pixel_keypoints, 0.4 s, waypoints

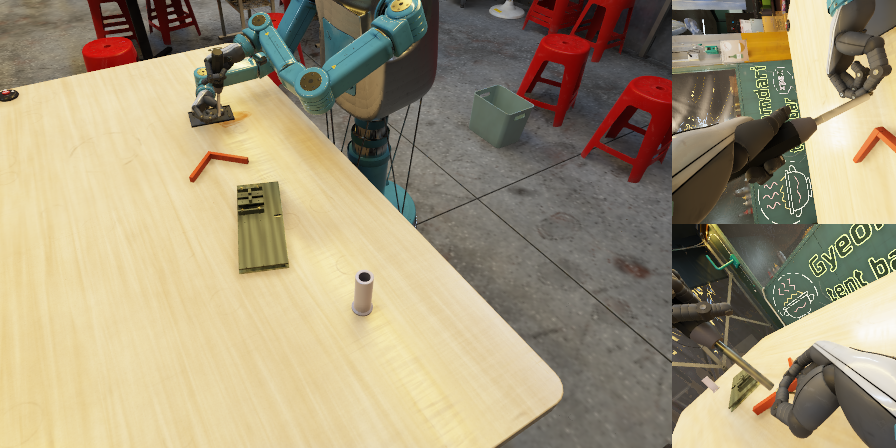R -370 -330 1393, 75 58 -30, -65 56 -52, 0, tips 18 39 106, 19 51 108, 7 45 63. L -339 -374 1236, -14 98 -14, 99 15 6, 0, tips 67 -95 78, 21 -31 73, 5 -29 62. Base. Camera 833, 1 -71 -71

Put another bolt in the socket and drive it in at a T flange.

R358314500t500504498i501496497m500500501 L390241492385304498378302496t497500502i500500492m501494495 B500500500
